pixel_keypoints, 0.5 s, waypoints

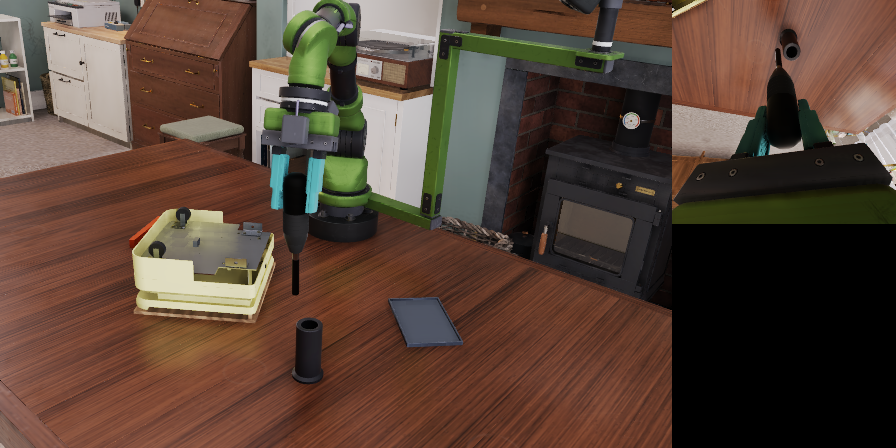R -56 -30 880, -10 99 11, 98 12 -17, 37. Camera 1362, 5 -92 -40

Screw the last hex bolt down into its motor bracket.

R398304559379415597401429583
